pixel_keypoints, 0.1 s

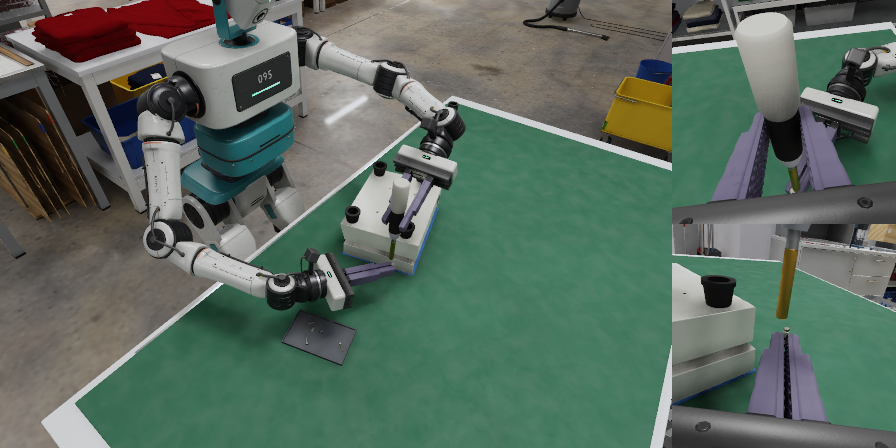R 122 106 965, 92 -15 36, 37 64 -68, 2. L 125 -6 865, -49 84 -23, -83 -38 40, 29. Base. Camera 840, 0 -73 -68

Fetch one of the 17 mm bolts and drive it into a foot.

R502575498547554501552567496 L583425500554491493562496506 B500500500
